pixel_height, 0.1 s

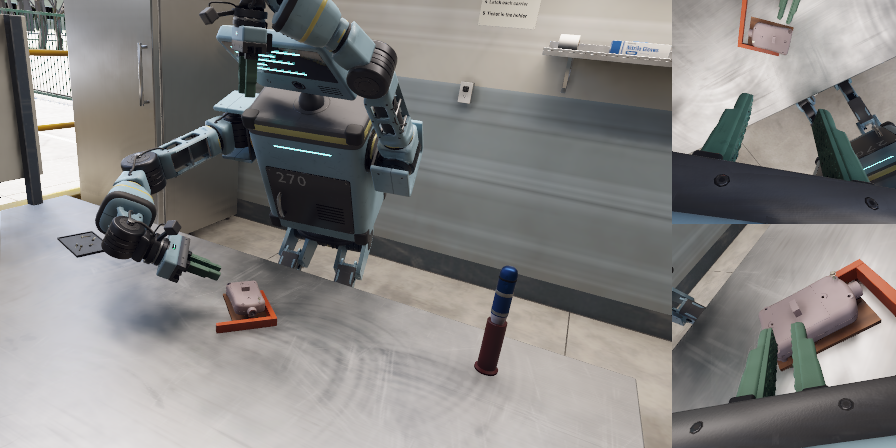R -229 519 1014, 87 42 25, 18 20 -96, 14. L -175 111 1048, -1 100 0, -37 0 93, 53. Base. Camera 603, 3 35 94, 100 -10 0

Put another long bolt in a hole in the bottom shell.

R197264084509503522500 L246088492500500500500 B500500500
